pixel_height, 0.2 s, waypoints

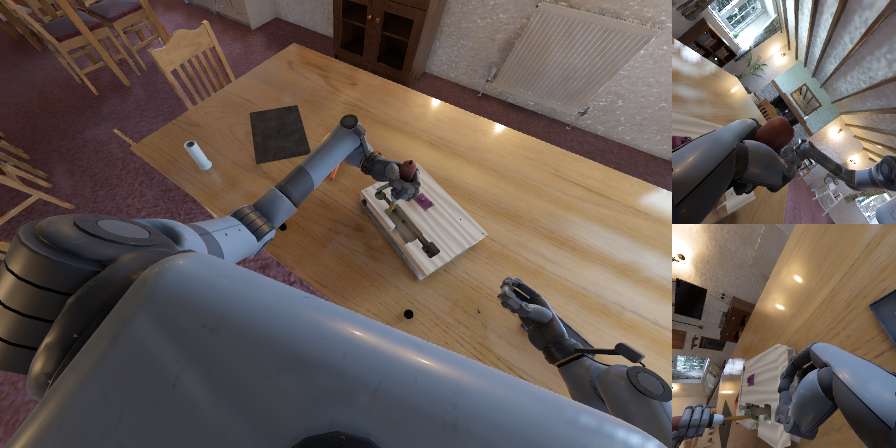R 378 528 121, -75 -1 67, 55 57 62, 0, tips 18 39 107, 24 50 109, 6 43 72, -13 41 64. L 165 431 288, 7 -6 -100, -100 -2 -7, 0, tips 38 -58 105, 24 -36 71, 6 -35 71, -12 -31 66. Base. Head 21 62. Camera 648, 0 88 47, 100 0 0

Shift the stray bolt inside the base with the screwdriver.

R500283120t500500500i500500500m500500499r500500500 L407200215501500500500t499494497i501493484m500492487r499490488 B500500500
